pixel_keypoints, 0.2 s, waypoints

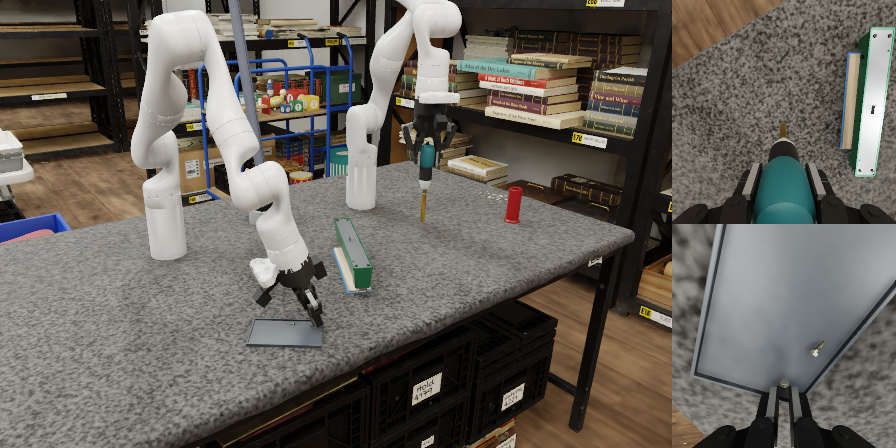R -44 188 1140, 31 83 48, -39 -35 85, 9. L 221 -165 1347, -1 93 38, -99 4 -13, 36. Camera 628, 1 -93 -37

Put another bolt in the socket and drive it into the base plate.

R458568501482642499475630503 L593323500580397500598397499
